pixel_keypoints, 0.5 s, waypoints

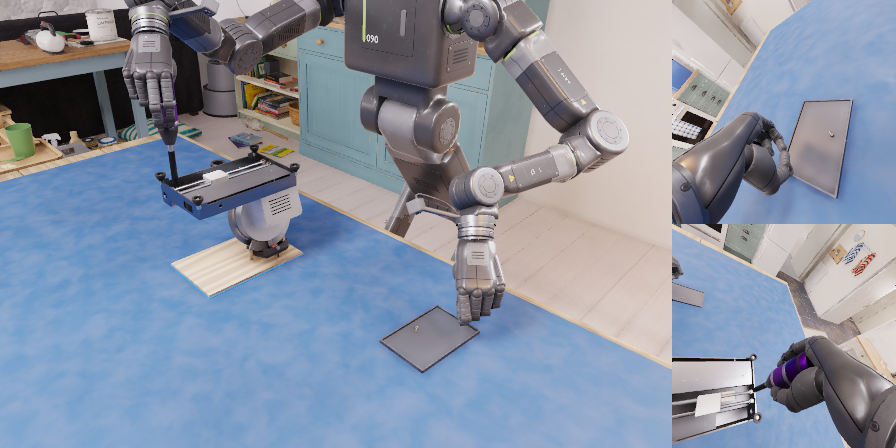R -288 -181 933, 1 89 45, 16 44 -88, 28, tips 16 27 124, 23 70 125, 6 70 125, -10 43 56, -22 42 51. L 214 162 922, 0 89 45, 9 -45 89, 0, tips 18 -40 106, 19 -54 107, 7 -44 66, -10 -41 59, -21 -41 54. Base. Camera 621, 0 -87 -49

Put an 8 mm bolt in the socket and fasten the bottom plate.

R389217566377322495373314504t502532487i498484495m500484494r500500500l500500500 L586503560592602520590608521t500497498i500502500m500500500r500500500l500500499 B500500500
